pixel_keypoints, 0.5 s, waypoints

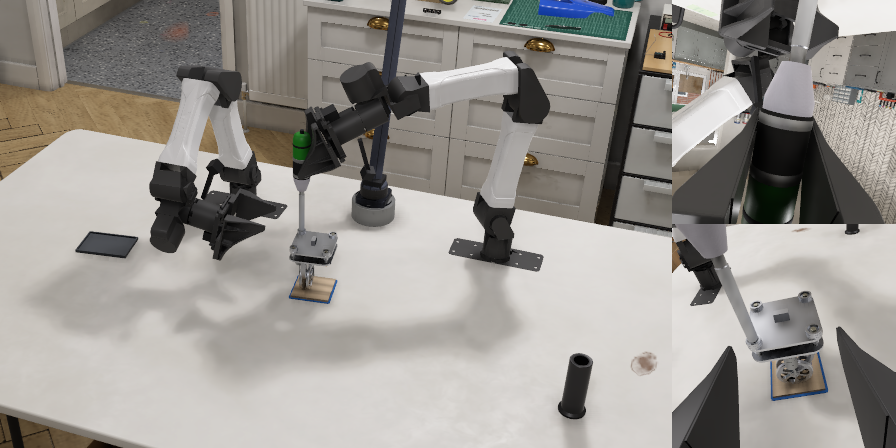R -140 -14 1881, 95 32 -6, -22 51 -83, 75. L -67 -104 1852, -89 45 4, 23 52 -82, 35. Camera 1150, 2 -85 -53

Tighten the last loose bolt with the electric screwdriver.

R372459500435470500422506500 L521379501468428503463412498
